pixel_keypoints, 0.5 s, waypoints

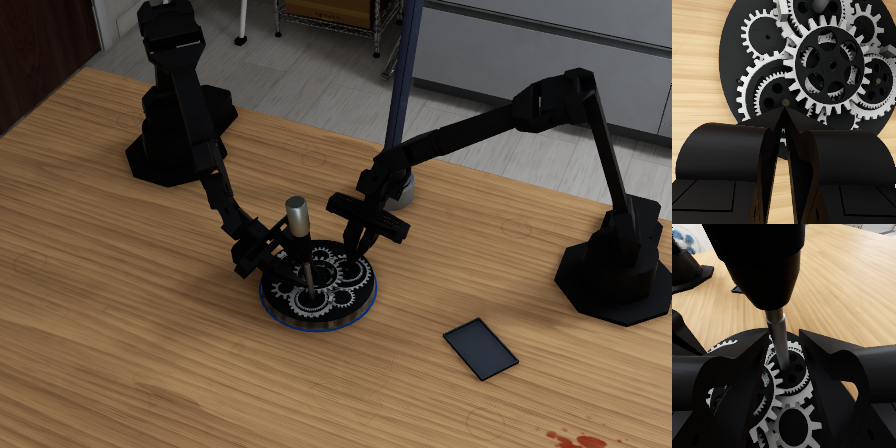R -49 93 1586, 74 67 -6, -60 62 -51, 27. L 30 66 1674, -29 85 43, -88 -41 23, 0. Camera 1231, -1 -73 -68

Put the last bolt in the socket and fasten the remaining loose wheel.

R423506502477571497467584505 L535467501511549500520555500
